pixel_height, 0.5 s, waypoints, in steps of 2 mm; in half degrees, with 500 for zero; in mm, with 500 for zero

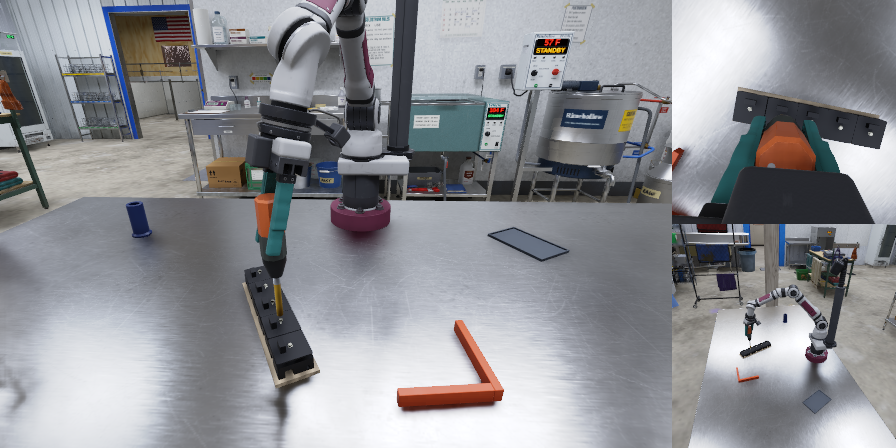R -94 201 409, -21 97 -12, -50 0 87, 33. Camera 1137, 0 40 92, 100 1 0

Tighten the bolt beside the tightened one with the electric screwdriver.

R267237469500499500467
